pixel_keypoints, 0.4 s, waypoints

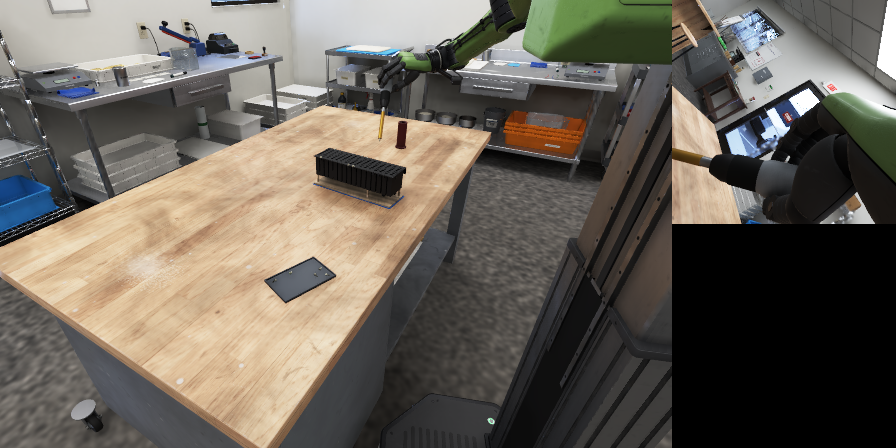R 151 -412 1113, -71 50 49, -65 -23 -72, 28, tips 15 24 124, 24 67 126, 6 66 126, -10 43 56. Base. Camera 606, 0 -84 -54

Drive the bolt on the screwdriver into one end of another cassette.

R584269502553307509547303518t503521494i498489496m500493498r500499501 B500500500
